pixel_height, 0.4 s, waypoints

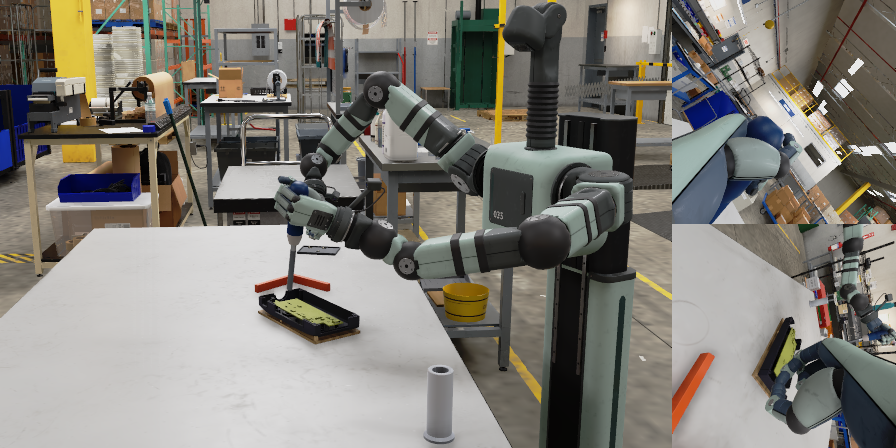R -62 461 1904, -31 93 -20, 42 -6 -90, 0, tips 15 32 91, 17 42 92, 6 38 53, -8 37 47. L -104 239 1400, -71 -42 56, 58 11 81, 0, tips 30 -53 87, 16 -30 65, 5 -27 63, -7 -23 60. Base. Camera 589, 0 22 98, 100 1 0

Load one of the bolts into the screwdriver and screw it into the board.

R313244135493499516501t501510495i502490492m500500501r500500500 L278191338500500501500t498490494i500493477m501492478r498487479 B500500500
